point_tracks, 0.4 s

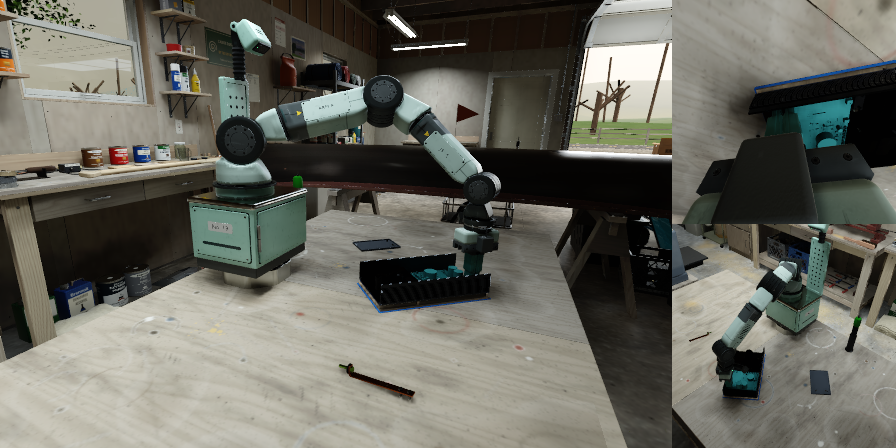R 341 131 921, -2 97 26, -97 5 -25, 4. Camera 418, 1 -97 -26
0: (476.0, 229.3, 0.890)
1: (474.8, 274.9, 0.924)
2: (466.2, 275.7, 0.918)

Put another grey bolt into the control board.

0: (475.9, 233.5, 0.892)
1: (473.9, 278.8, 0.925)
2: (467.0, 279.5, 0.920)
